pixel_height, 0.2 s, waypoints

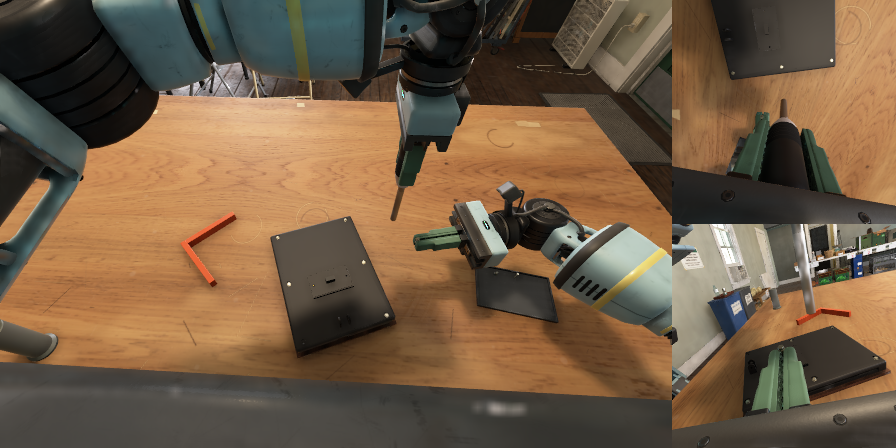R 150 422 269, -99 8 -12, -12 0 99, 2. L 98 276 300, 0 100 0, 4 0 100, 31. Base. Head 3 54. Camera 556, 0 81 59, 100 0 0

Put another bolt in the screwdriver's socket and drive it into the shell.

R408243131500500500502 L418176279500501500471 B500500500 E499500
